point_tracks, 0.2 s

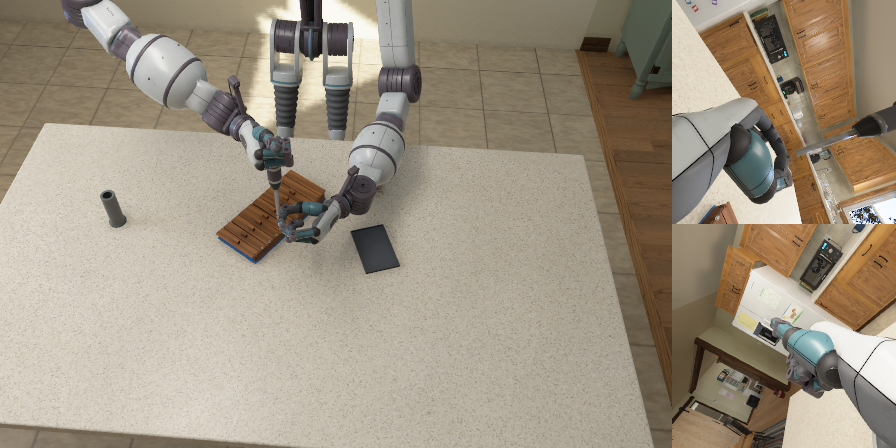R -63 -155 1359, 98 13 -12, -17 78 -60, 0, tips 85 117 98, 32 44 79, 7 42 72. L -145 -8 1547, -98 -6 -19, -5 -82 57, 0, tips 24 -49 133, 28 -65 136, 9 -54 86. Base. Camera 1376, 1 -63 -77
0: (251.9, 145.2, 1.373)
1: (306.6, 148.2, 1.365)
2: (304.7, 154.8, 1.353)
3: (0.085, 0.117, 0.098)
4: (0.032, 0.044, 0.079)
5: (0.007, 0.042, 0.072)
10: (324.1, 222.9, 1.570)
11: (276.2, 216.5, 1.553)
12: (276.2, 223.1, 1.542)
13: (0.024, -0.049, 0.133)
14: (0.028, -0.065, 0.136)
15: (0.009, -0.054, 0.086)
base: (0.000, 0.000, 0.000)

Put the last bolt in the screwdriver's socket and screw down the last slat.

0: (251.1, 146.6, 1.377)
1: (305.7, 149.8, 1.369)
2: (303.9, 156.4, 1.357)
3: (0.083, 0.118, 0.098)
4: (0.032, 0.046, 0.076)
5: (0.007, 0.047, 0.069)
10: (324.1, 222.8, 1.570)
11: (276.2, 216.4, 1.553)
12: (276.2, 223.0, 1.542)
13: (0.024, -0.051, 0.132)
14: (0.028, -0.063, 0.135)
